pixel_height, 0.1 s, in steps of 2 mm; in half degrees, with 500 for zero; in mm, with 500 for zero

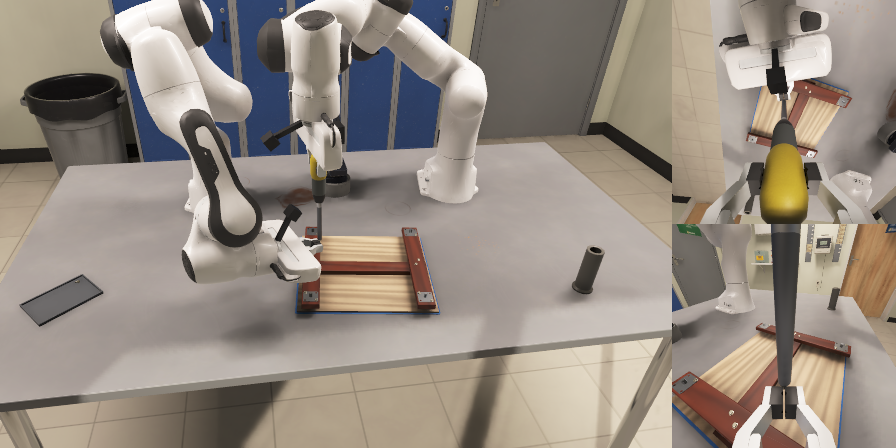R -31 677 941, 87 14 47, 47 0 -88, 2. L -27 478 944, 2 100 1, -33 0 94, 34. Camera 1576, 1 55 84, 100 -2 0

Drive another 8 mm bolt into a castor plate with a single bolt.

R314244449500500500498 L316166546500500500466
